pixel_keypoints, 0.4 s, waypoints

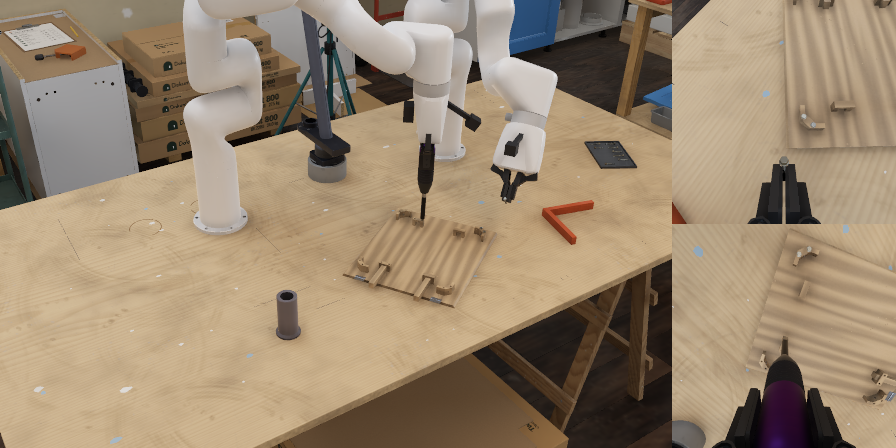R 197 -151 1697, 0 84 55, -11 55 -83, 35. L 389 -73 1758, -26 96 1, -89 -25 39, 2. Camera 983, 0 -84 -54

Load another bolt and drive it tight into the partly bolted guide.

R592321501588393492589400509 L685373500667449499674452501
